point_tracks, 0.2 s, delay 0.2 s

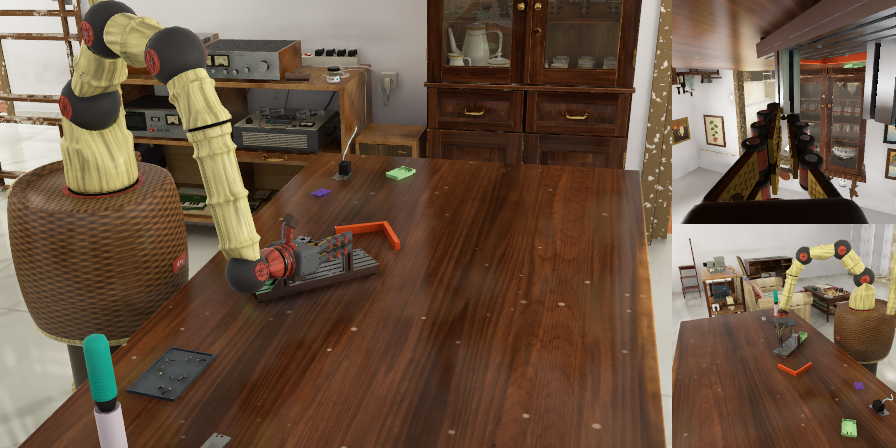R 12 38 1720, 64 -19 74, -76 -20 61, 6. Base. Camera 809, -4 -92 -39
0: (302.8, 253.0, 1.631)
1: (345.5, 242.3, 1.712)
2: (336.2, 239.7, 1.728)
base: (0.000, 0.000, 0.000)

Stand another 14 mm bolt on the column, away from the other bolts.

0: (303.0, 253.0, 1.631)
1: (346.5, 242.5, 1.710)
2: (335.3, 239.4, 1.729)
